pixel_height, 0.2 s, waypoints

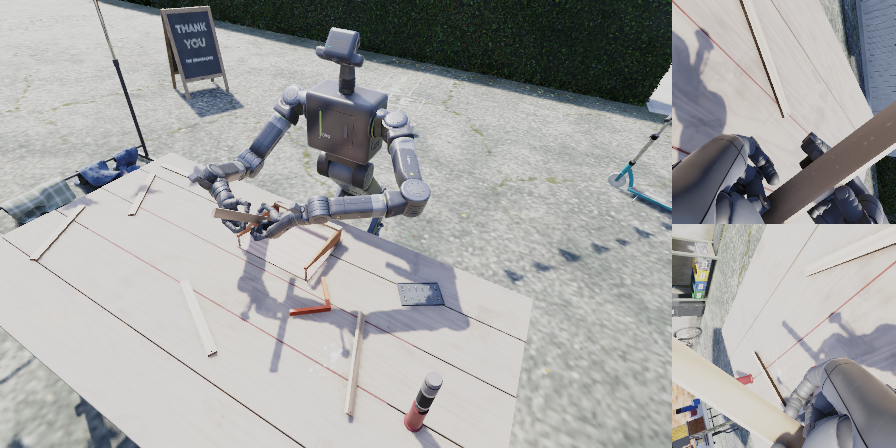R -230 689 825, 90 -16 -41, -16 74 -65, 12, tips 18 28 107, 17 65 108, 6 45 63, -10 43 56, -22 42 51. L -226 723 866, -86 -1 51, 34 -75 57, 28, tips 16 -17 107, 16 -77 108, 6 -43 74, -10 -40 66, -21 -39 59. Base. Camera 948, 3 65 76, 100 -5 0

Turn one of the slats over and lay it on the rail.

R248217259500500500488t500506498i501494497m500500500r500500500l500500500 L253217225500500500501t500500500i500500500m500500499r500500500l500500500
